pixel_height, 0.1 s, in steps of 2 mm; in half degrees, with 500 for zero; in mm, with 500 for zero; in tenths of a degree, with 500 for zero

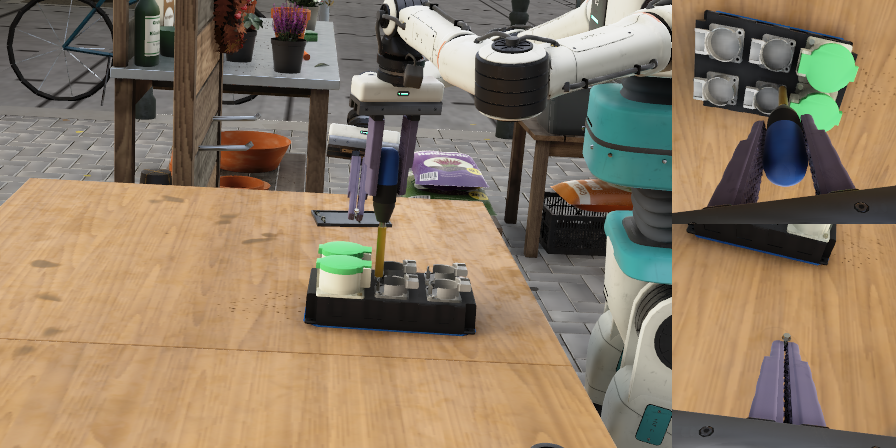R 66 525 1923, -6 72 -69, -100 -7 1, 3. L 99 405 1642, -4 99 12, -95 0 -31, 36. Base. Camera 1363, 2 27 96, 100 -6 0

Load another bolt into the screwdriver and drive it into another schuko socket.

R357217419483504499497 L385189476500500499490 B500500500
